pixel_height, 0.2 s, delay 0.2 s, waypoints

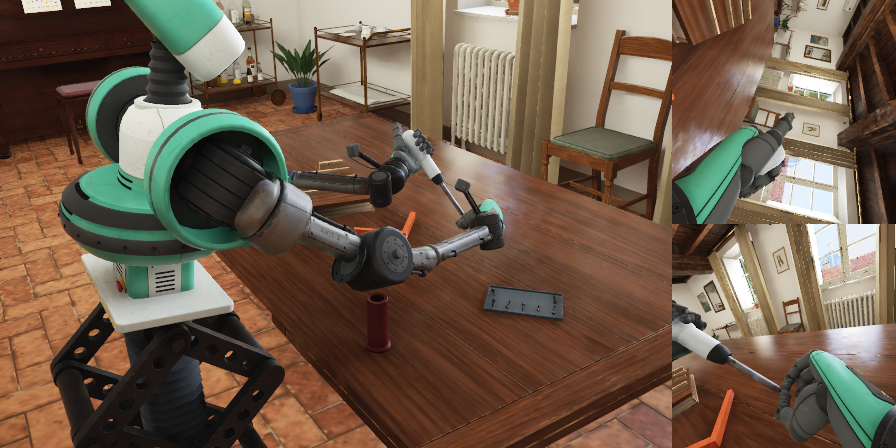R 266 625 1375, -43 53 73, 77 -21 61, 0, tips 18 41 105, 19 53 107, 7 45 63, -10 43 56, -22 42 51. L 195 429 1478, 69 -65 32, 2 -43 -90, 0, tips 68 -94 79, 21 -36 79, 5 -30 68, -11 -28 64, -27 -33 69. Base. Camera 706, -2 41 91, 100 4 0

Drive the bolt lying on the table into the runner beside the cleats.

R466222073507510493501t502510496i504485486m500499501r500500500l500500500 L427124277497495503500t496499502i501499495m500498494r500498495l500498497 B500500500
